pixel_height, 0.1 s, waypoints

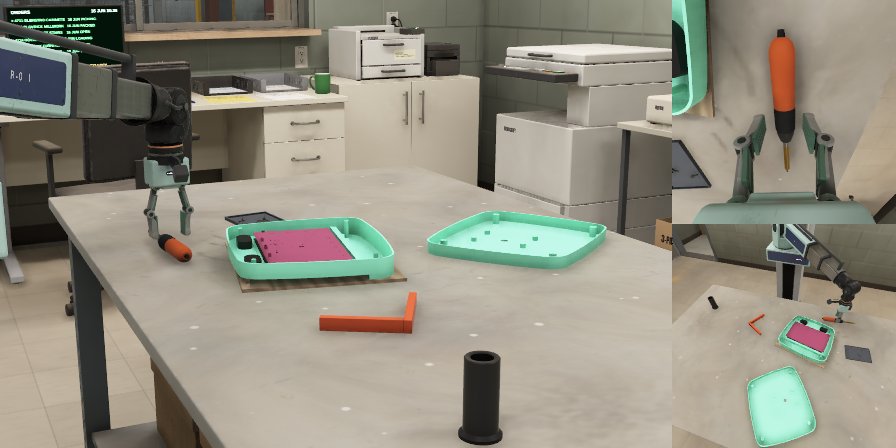R -314 428 1761, 0 100 0, -89 0 -46, 48. Base. Camera 473, 0 23 97, 100 1 0

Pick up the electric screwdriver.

R169242019500500500500 B500500500
